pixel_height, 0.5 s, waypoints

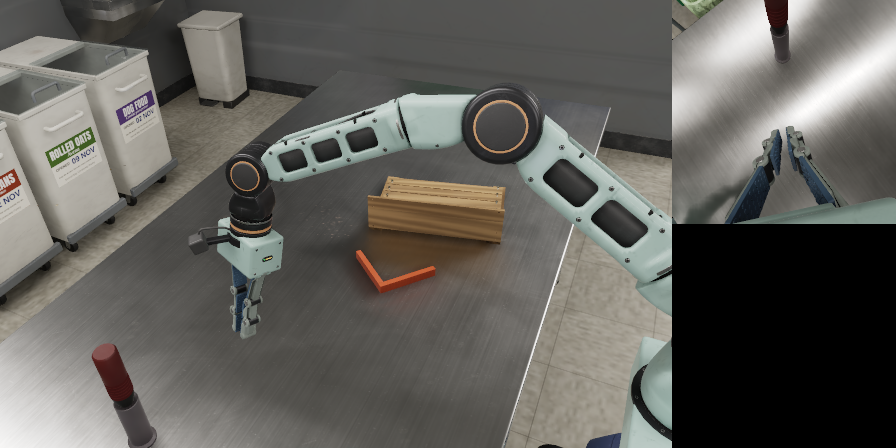R -197 700 683, -19 97 -15, -66 -1 75, 11. Base. Camera 859, -4 59 80, 100 6 0

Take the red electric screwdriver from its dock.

R231320178496509505543 B500500500
